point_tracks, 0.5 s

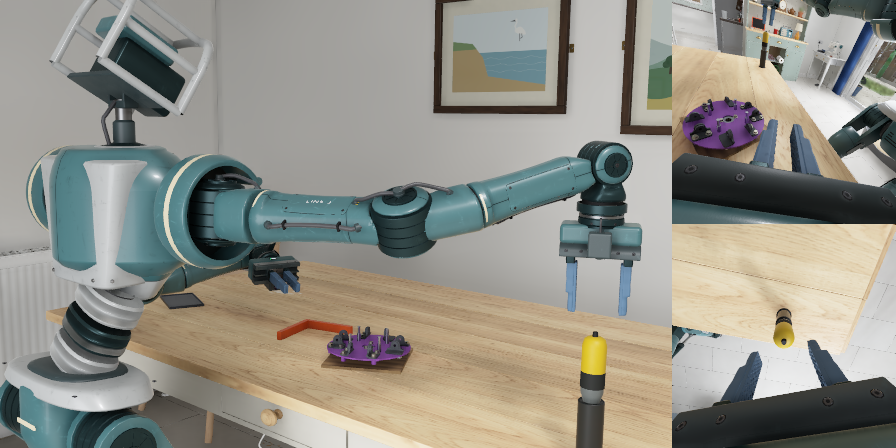R 384 118 1175, 0 99 16, 95 5 -32, 60. L -102 140 1784, 44 34 -83, -89 6 -45, 18. Base. Camera 543, 0 -99 -14
0: (600.0, 223.0, 1.156)
1: (567.8, 301.3, 1.188)
2: (624.8, 305.6, 1.163)
10: (269.1, 265.0, 1.883)
11: (281.4, 286.7, 1.776)
12: (296.9, 285.0, 1.793)
base: (0.000, 0.000, 0.000)

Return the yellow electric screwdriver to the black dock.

0: (600.0, 220.9, 1.156)
1: (567.8, 299.3, 1.188)
2: (624.9, 303.6, 1.162)
10: (269.2, 265.0, 1.883)
11: (281.4, 286.7, 1.775)
12: (297.0, 285.0, 1.792)
